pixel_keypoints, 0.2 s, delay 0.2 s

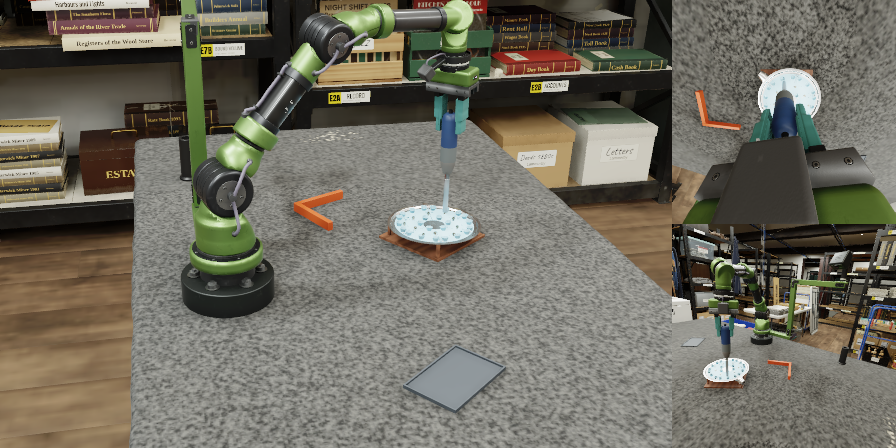R 235 -203 1693, 2 89 46, 84 23 -49, 34. Camera 1534, 1 -90 -43

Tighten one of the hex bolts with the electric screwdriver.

R614267501608350496617353506
